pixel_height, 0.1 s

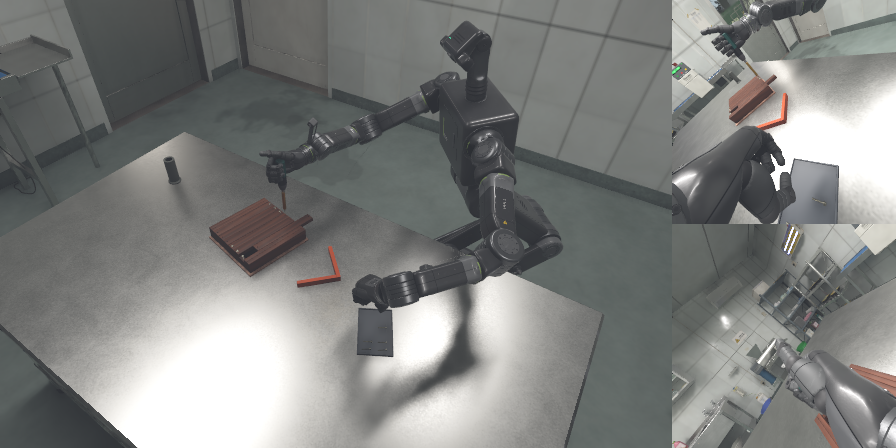R -167 797 1062, -7 1 -100, -100 -3 7, 0, tips 65 95 80, 22 45 71, 5 44 71, -11 41 70, -29 46 72. L 106 978 742, 3 100 5, 58 2 -81, 2, tips 17 -34 106, 18 -59 108, 6 -43 74, -10 -41 66, -21 -39 59. Base. Camera 1059, 0 68 73, 100 -1 0

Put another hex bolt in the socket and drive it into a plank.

R276177259501500500500t499500500i500500497m500502498r500500497l500500499 L378315063496506503501t500500501i500500500m500500499r500500500l500500500 B500500500
